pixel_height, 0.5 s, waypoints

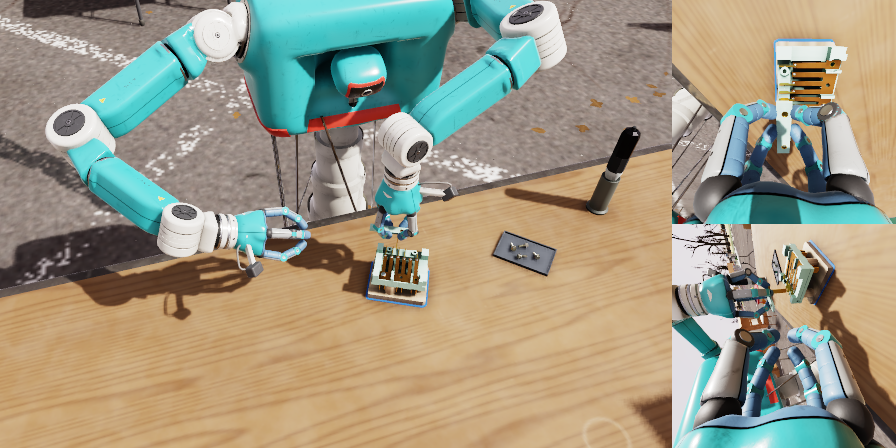R -58 775 710, 89 36 28, -46 66 60, 17, tips 0 -15 123, 15 0 123, 0 15 123, -15 0 123. L 120 802 750, 1 100 0, 58 -1 -81, 20, tips 0 16 121, 17 0 121, 0 -17 122, -16 0 122. Base. Camera 922, 1 72 69, 100 -1 0

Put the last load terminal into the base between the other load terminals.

R299234146500500500501t500500500i500500500m500501500r499500500 L394231110499500501485t499490495i487502493m497516492r515502492
